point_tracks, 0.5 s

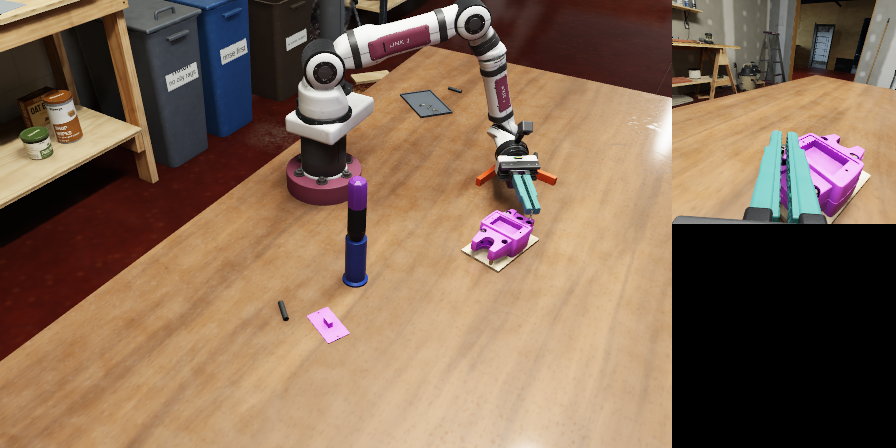R 383 -32 1180, 3 72 -70, -100 2 -3, 5. Camera 1528, 0 -79 -61
0: (515.8, 166.6, 1.264)
1: (536.9, 206.3, 1.180)
2: (524.3, 206.6, 1.180)

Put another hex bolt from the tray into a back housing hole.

0: (514.5, 172.3, 1.272)
1: (534.2, 212.2, 1.189)
2: (523.9, 212.4, 1.188)
